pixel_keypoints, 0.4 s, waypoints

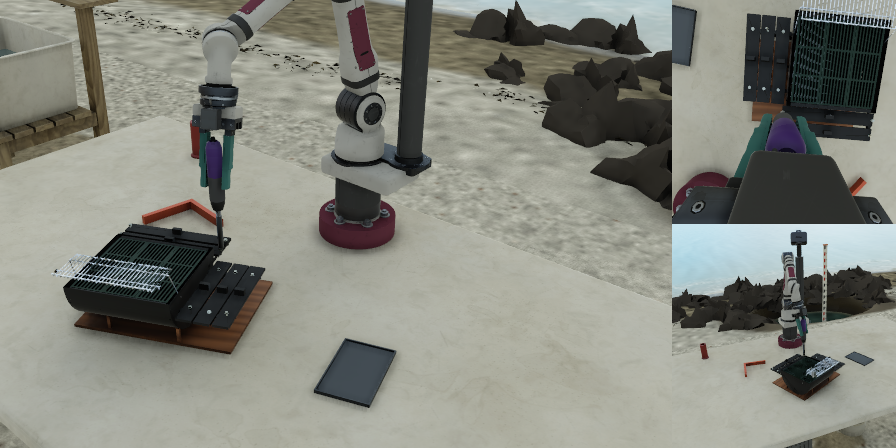R -219 -77 1375, -7 97 24, -97 -13 21, 29. Camera 839, 1 -87 -49

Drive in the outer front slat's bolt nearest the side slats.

R381338502384436504374435500
